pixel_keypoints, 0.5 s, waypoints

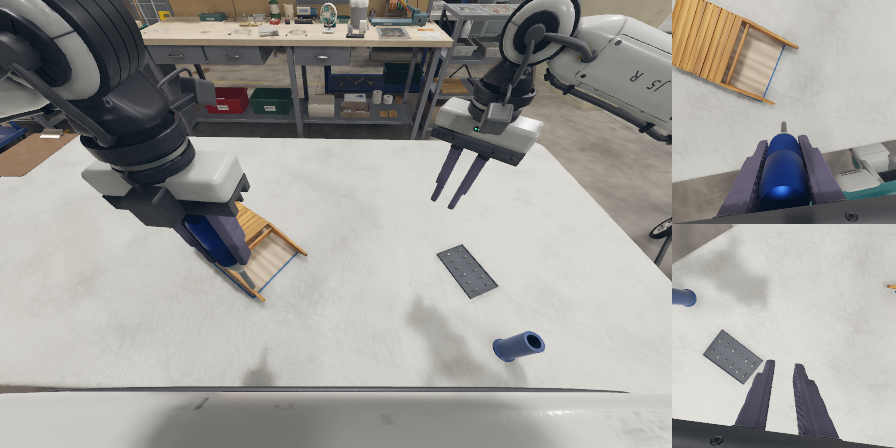R 217 -52 444, 0 62 79, -78 -49 38, 23. L -163 44 338, 0 62 79, 100 7 -5, 37. Base. Head 0 52. Camera 596, 0 -61 -79

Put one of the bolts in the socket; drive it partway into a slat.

R615371520601459519580446515 L325468465382552479369551471 B503500490 E501500
